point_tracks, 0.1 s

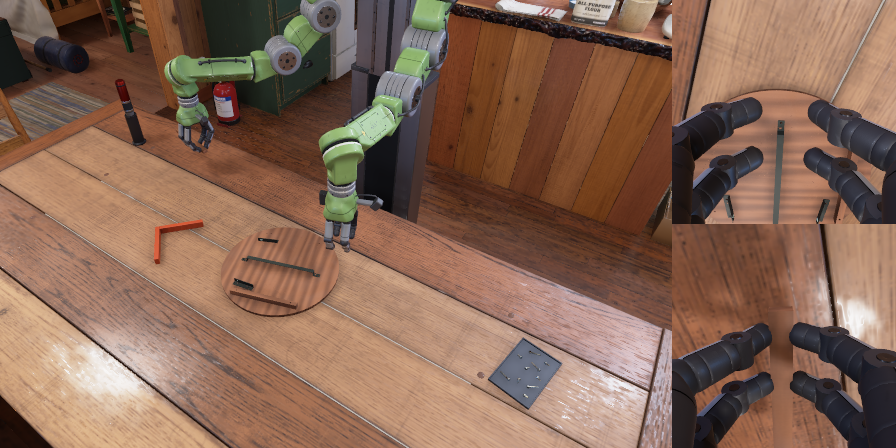R -447 -258 1568, 0 74 67, -72 47 -51, 9, tips 18 -14 146, 18 11 146, -18 11 146, -18 -14 146. L 13 36 1131, 1 74 68, -25 66 -71, 28, tips 18 22 146, 18 -22 147, -18 -22 146, -18 22 147. Base. Camera 1710, 0 -74 -68
0: (190.2, 111.0, 1.487)
1: (201.7, 142.3, 1.576)
2: (194.0, 145.7, 1.561)
3: (0.018, -0.014, 0.146)
4: (0.018, 0.011, 0.146)
5: (-0.018, 0.011, 0.146)
6: (-0.018, -0.014, 0.146)
10: (340.5, 199.0, 1.050)
11: (338.2, 245.4, 1.114)
12: (343.1, 231.5, 1.149)
13: (0.018, 0.022, 0.146)
14: (0.018, -0.022, 0.147)
15: (-0.018, -0.022, 0.146)
16: (-0.018, 0.022, 0.147)
base: (0.000, 0.000, 0.000)

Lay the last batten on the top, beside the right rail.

0: (192.4, 111.7, 1.482)
1: (202.4, 143.7, 1.567)
2: (197.3, 146.1, 1.556)
3: (0.018, 0.004, 0.138)
4: (0.018, -0.013, 0.133)
5: (-0.018, -0.015, 0.133)
6: (-0.018, 0.010, 0.134)
10: (339.8, 198.8, 1.052)
11: (337.4, 245.2, 1.117)
12: (340.6, 228.9, 1.155)
13: (0.018, 0.025, 0.146)
14: (0.018, -0.025, 0.147)
15: (-0.018, -0.025, 0.146)
16: (-0.018, 0.025, 0.147)
